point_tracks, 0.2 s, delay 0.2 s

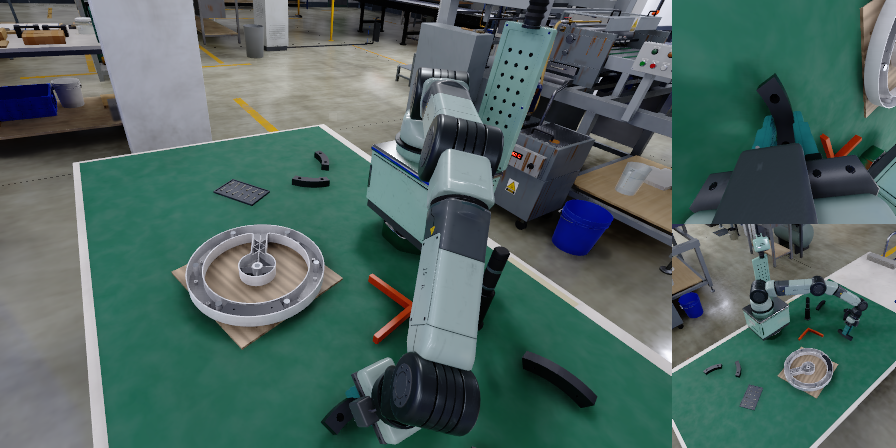R 39 284 579, -29 46 84, -40 -85 33, 27. Camera 616, 6 -81 -58
0: (391.6, 397.6, 0.479)
1: (366.3, 417.4, 0.571)
2: (353.6, 387.0, 0.587)

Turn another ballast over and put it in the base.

0: (405.3, 401.2, 0.490)
1: (360.3, 398.0, 0.589)
2: (354.9, 386.5, 0.590)
